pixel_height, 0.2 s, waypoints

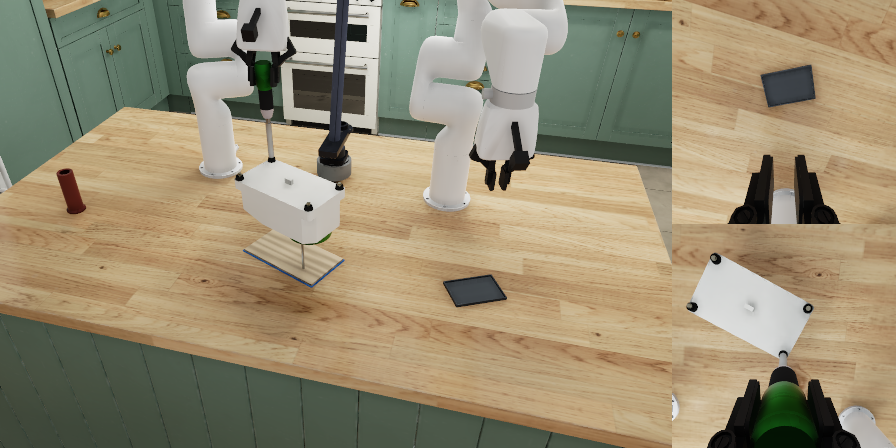R -151 413 1124, -4 96 -27, -99 0 17, 36. L 306 535 914, 1 100 -1, -100 1 -2, 16. Camera 815, 0 58 82, 100 0 0

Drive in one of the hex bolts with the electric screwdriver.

R263073402500500501464 L497175280501501500500
